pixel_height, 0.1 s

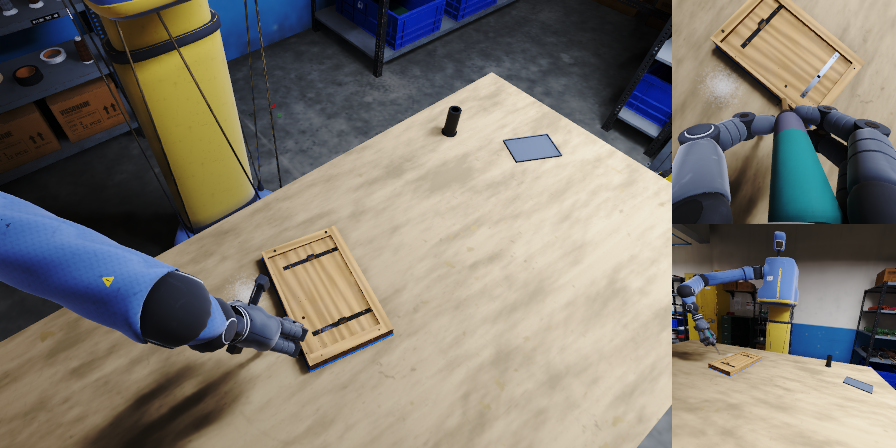R -111 817 361, 24 89 39, 88 -3 -48, 16, tips 0 -20 157, 15 19 159, -15 19 158. Base. Camera 954, 0 80 60, 100 -1 0

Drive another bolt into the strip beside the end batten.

R261326130512524492485t500512493i500491496m500489493 B500500500
